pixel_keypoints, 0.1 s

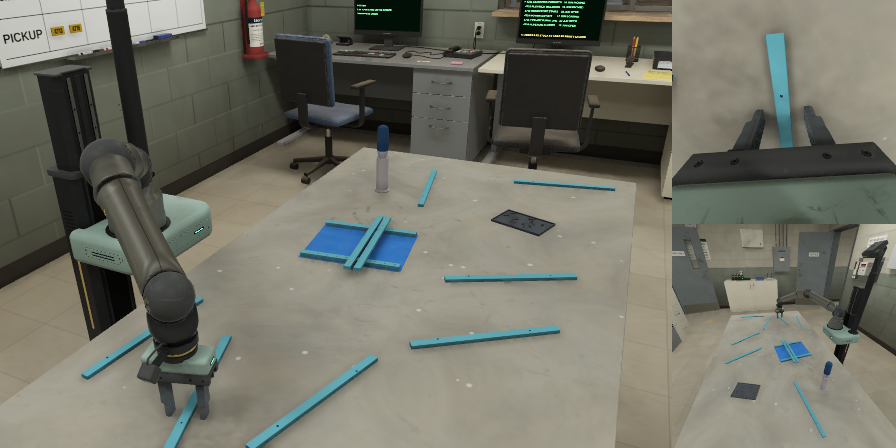R -253 314 1019, 2 91 42, -99 -5 14, 50. Base. Camera 725, -2 -91 -42

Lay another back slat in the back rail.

R342688500360774502343773497
